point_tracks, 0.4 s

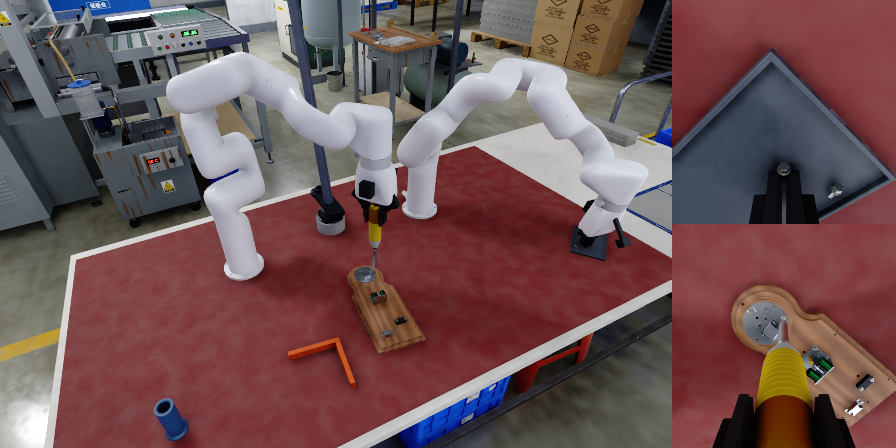R 103 -26 1047, 5 80 59, 85 28 -45, 34. L 783 48 1242, 1 70 71, -96 21 -19, 2. Camera 858, -6 -80 -60
0: (374.3, 173.1, 0.976)
1: (365.1, 210.5, 1.059)
2: (383.3, 216.0, 1.035)
10: (604.6, 210.5, 1.157)
11: (583.5, 239.1, 1.240)
12: (589.5, 237.6, 1.244)

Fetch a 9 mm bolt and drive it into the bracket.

0: (374.4, 172.7, 0.975)
1: (367.3, 210.8, 1.056)
2: (381.1, 215.0, 1.037)
10: (605.3, 208.9, 1.153)
11: (584.3, 237.7, 1.236)
12: (589.7, 236.3, 1.240)
